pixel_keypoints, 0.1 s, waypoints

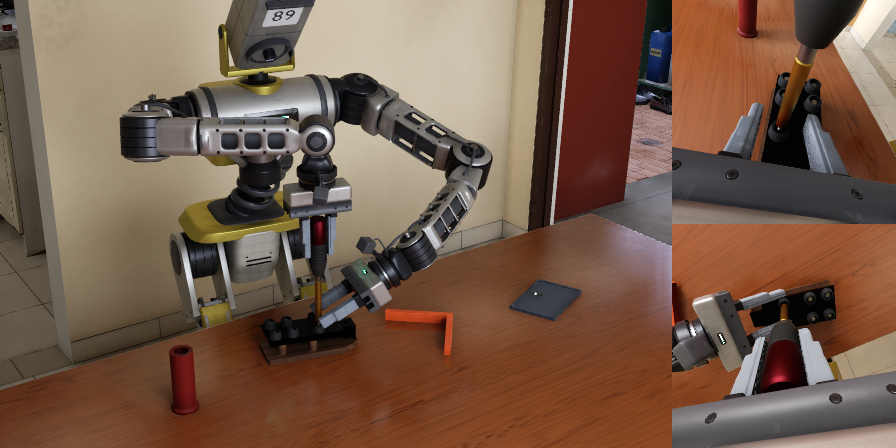R -32 43 1722, 1 92 39, -95 13 -29, 32. L -26 163 1778, -84 54 -7, -31 -36 88, 44. Base. Camera 916, 0 -92 -39

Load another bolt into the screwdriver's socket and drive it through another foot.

R480441501492534500470539501 L539578501480621500490644500 B500500500
